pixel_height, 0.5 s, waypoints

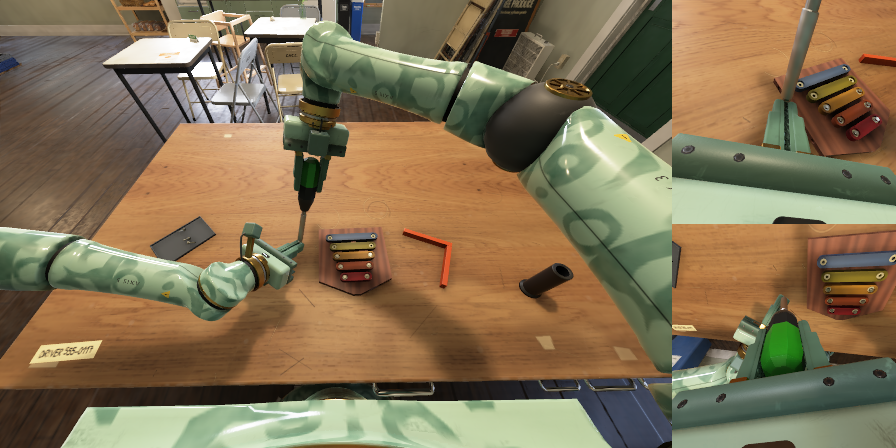R -57 318 340, -20 93 -30, 95 26 15, 34. L -94 467 282, 49 51 71, 83 -1 -56, 3. Base. Camera 543, 0 80 60, 100 0 0

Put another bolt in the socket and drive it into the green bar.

R307189214500500500466 L296245077501500500498
